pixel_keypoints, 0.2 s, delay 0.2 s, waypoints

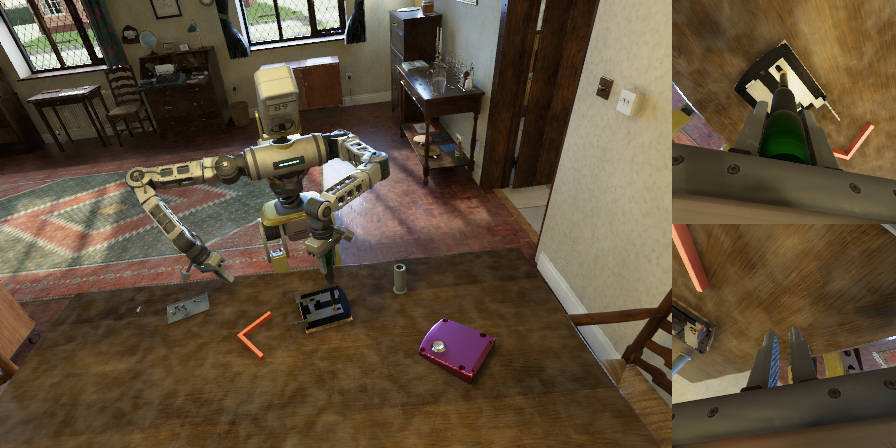R -390 200 1361, 57 66 49, -75 16 65, 13. L -24 129 1162, 12 82 56, -61 50 -62, 35. Base. Camera 987, -11 -82 -57

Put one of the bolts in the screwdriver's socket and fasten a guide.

R362551499385586499381583502 L486514499489563508493557490 B500500500
